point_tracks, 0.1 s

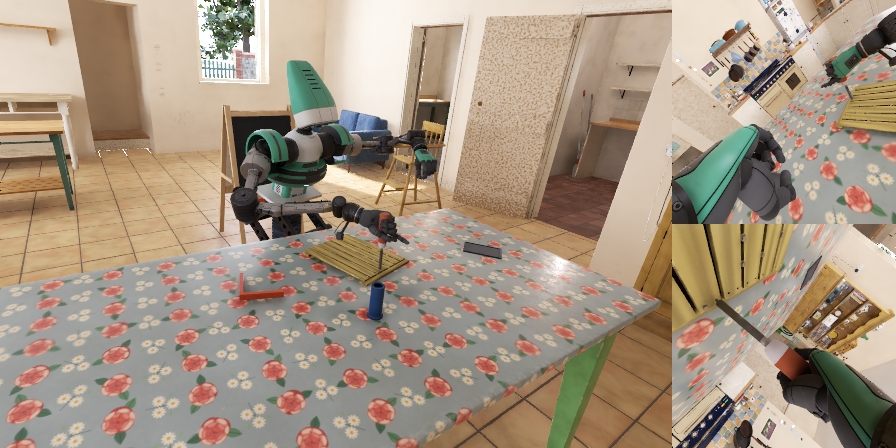R 185 46 1225, 45 45 -77, 85 3 52, 0, tips 33 78 95, 29 110 121, 6 34 71, -9 29 67, -21 28 66. L 362 -182 1588, 0 99 13, -22 -13 97, 3, tips 18 -34 107, 18 -60 108, 6 -43 74, -10 -40 66, -21 -39 59. Base. Camera 1424, 6 -92 -38
0: (372.6, 220.6, 1.317)
1: (389.9, 237.2, 1.220)
2: (394.6, 237.3, 1.230)
3: (0.033, 0.078, 0.095)
4: (0.029, 0.110, 0.121)
5: (0.006, 0.034, 0.071)
6: (-0.009, 0.029, 0.067)
7: (-0.021, 0.028, 0.066)
10: (422.0, 150.5, 1.572)
11: (420.0, 179.5, 1.600)
12: (422.5, 179.6, 1.577)
13: (0.018, -0.034, 0.107)
14: (0.018, -0.060, 0.108)
15: (0.006, -0.043, 0.074)
16: (-0.010, -0.040, 0.066)
17: (-0.021, -0.039, 0.059)
base: (0.000, 0.000, 0.000)

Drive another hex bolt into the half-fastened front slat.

0: (372.5, 222.0, 1.319)
1: (389.7, 238.8, 1.222)
2: (394.5, 238.8, 1.232)
3: (0.033, 0.080, 0.093)
4: (0.028, 0.110, 0.122)
5: (0.006, 0.044, 0.054)
6: (-0.011, 0.043, 0.053)
7: (-0.023, 0.040, 0.047)
10: (422.2, 150.5, 1.572)
11: (420.2, 179.5, 1.599)
12: (422.6, 179.6, 1.577)
14: (0.018, -0.060, 0.107)
15: (0.006, -0.044, 0.074)
